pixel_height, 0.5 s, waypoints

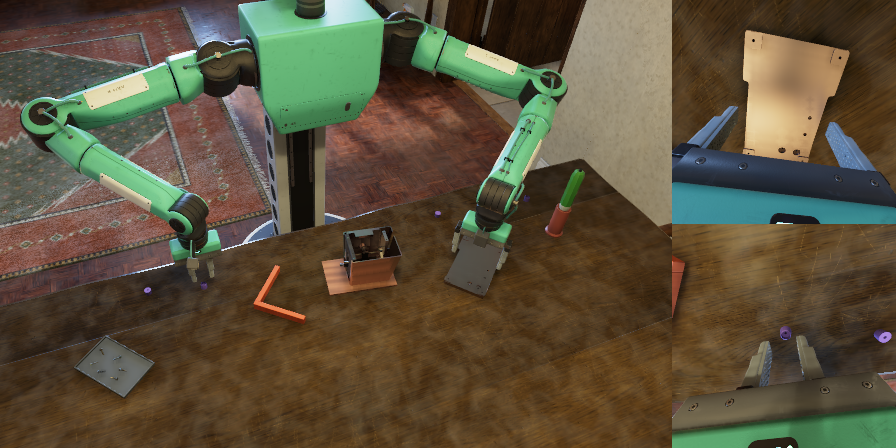R -309 1049 864, 0 100 0, -93 0 -36, 32. L 390 1048 938, 0 100 0, 88 1 -47, 110. Camera 1096, 2 71 71, 100 -2 0

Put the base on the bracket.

L474263013
